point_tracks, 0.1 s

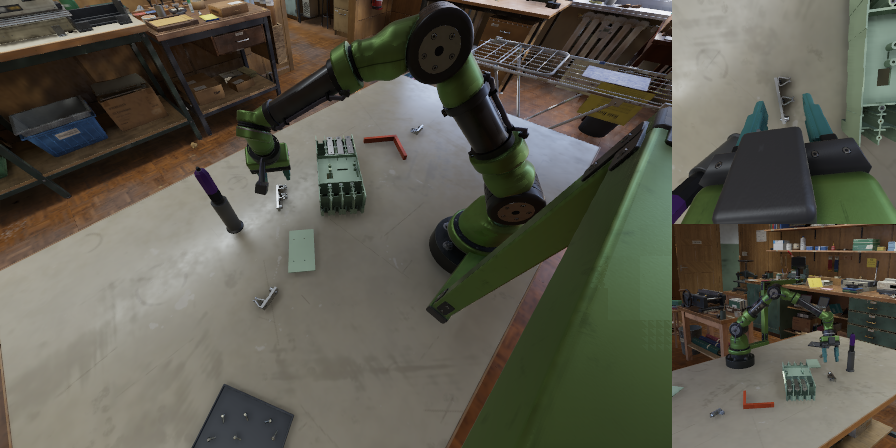R -168 -136 629, -8 20 98, 98 -14 11, 52. Camera 536, 0 -58 -81
0: (265.5, 152.7, 0.512)
1: (262.2, 176.0, 0.625)
2: (288.1, 172.9, 0.633)

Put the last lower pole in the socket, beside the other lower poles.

0: (266.4, 160.6, 0.509)
1: (262.2, 176.3, 0.624)
2: (288.1, 173.3, 0.632)
